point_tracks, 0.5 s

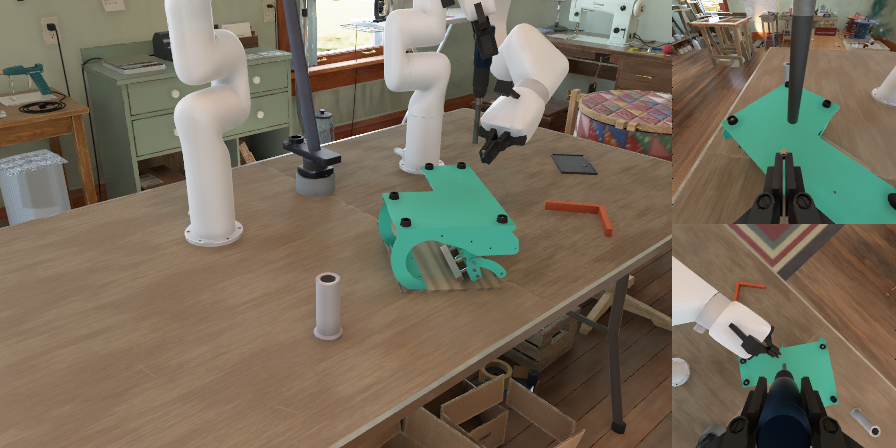R 269 -329 1127, 35 86 38, -9 43 -90, 34. L 308 -147 1248, -58 73 -36, -74 -29 61, 2. Camera 616, 0 -90 -43
0: (466.1, -26.7, 1.082)
1: (482.3, 38.0, 1.151)
2: (486.1, 43.0, 1.103)
10: (518.1, 109.6, 1.290)
11: (484.5, 148.4, 1.254)
12: (494.2, 150.8, 1.241)

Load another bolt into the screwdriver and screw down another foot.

0: (466.1, -27.2, 1.082)
1: (482.8, 38.1, 1.145)
2: (485.6, 41.8, 1.109)
10: (518.2, 120.1, 1.279)
11: (478.4, 154.4, 1.246)
12: (486.6, 157.0, 1.232)
